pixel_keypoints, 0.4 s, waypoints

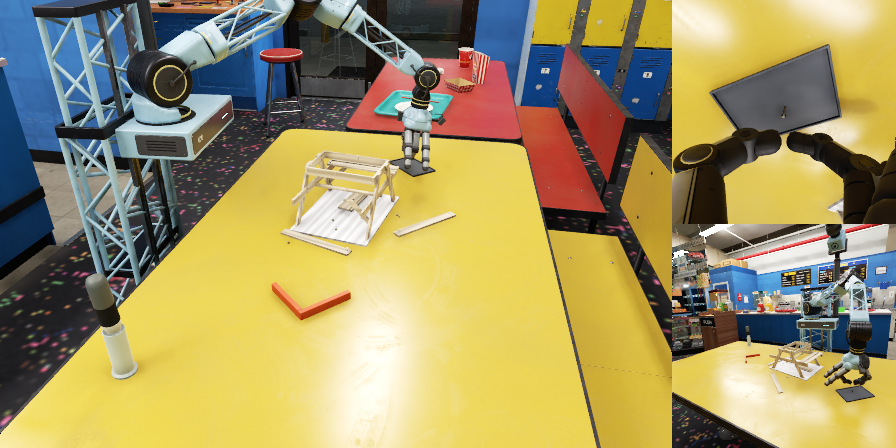R 248 -236 1800, -16 87 46, 9 48 -87, 5, tips 0 -15 158, 30 125 157, 0 13 160, -30 125 157. Base. Camera 729, -1 -87 -49

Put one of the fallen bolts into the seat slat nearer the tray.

R578351502569398505571403500t500500500i500500501m500500500r500500500 B500500500
